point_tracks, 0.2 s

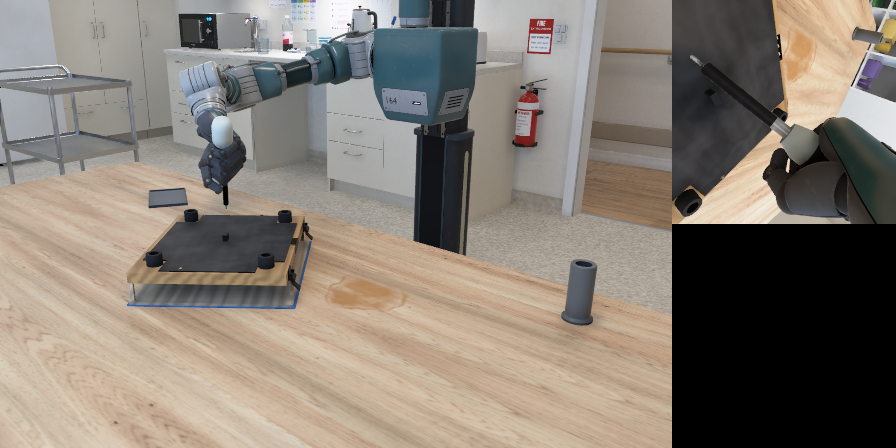R -228 -66 1105, -36 77 -53, 91 40 -3, 0, tips 35 65 102, 20 39 67, 5 37 67, -9 33 63, -22 32 59. Base. Camera 472, -1 -95 -32
0: (234.5, 137.1, 1.169)
1: (199.0, 182.6, 1.105)
2: (209.4, 187.3, 1.104)
3: (0.035, 0.065, 0.102)
4: (0.020, 0.039, 0.067)
5: (0.005, 0.037, 0.067)
6: (-0.009, 0.033, 0.063)
7: (-0.022, 0.032, 0.059)
base: (0.000, 0.000, 0.000)

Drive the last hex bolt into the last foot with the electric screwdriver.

0: (242.7, 139.0, 1.144)
1: (209.8, 180.6, 1.066)
2: (220.8, 184.6, 1.065)
3: (0.034, 0.065, 0.101)
4: (0.020, 0.046, 0.058)
5: (0.006, 0.045, 0.061)
6: (-0.010, 0.042, 0.056)
7: (-0.022, 0.040, 0.049)
